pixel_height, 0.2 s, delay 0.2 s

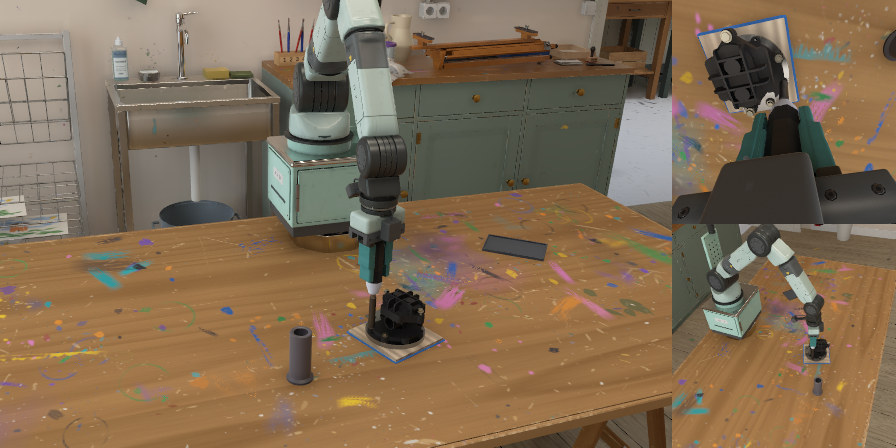R 94 628 1260, 0 100 0, -76 0 -65, 30. Camera 775, 1 39 92, 100 -4 0

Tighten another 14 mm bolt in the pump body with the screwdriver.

R374268152500500500470
